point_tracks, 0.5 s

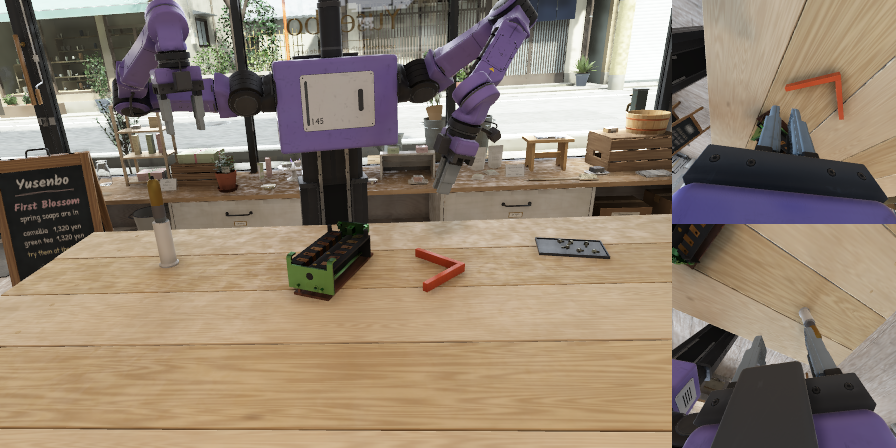R -329 -213 1016, 7 94 35, -82 25 -52, 56. L 239 -85 1048, -23 86 46, 18 50 -85, 14. Base. Camera 475, -6 -94 -35
0: (174.1, 67.8, 0.974)
1: (201.4, 123.1, 1.036)
2: (167.0, 128.1, 0.996)
10: (459.8, 134.9, 0.993)
11: (444.1, 188.6, 1.034)
12: (438.4, 182.0, 1.063)
base: (0.000, 0.000, 0.000)

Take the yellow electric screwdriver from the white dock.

0: (158.6, 66.5, 0.982)
1: (187.4, 121.9, 1.035)
2: (151.1, 125.8, 1.013)
10: (495.6, 142.2, 1.002)
11: (484.7, 196.4, 1.040)
12: (474.6, 190.2, 1.067)
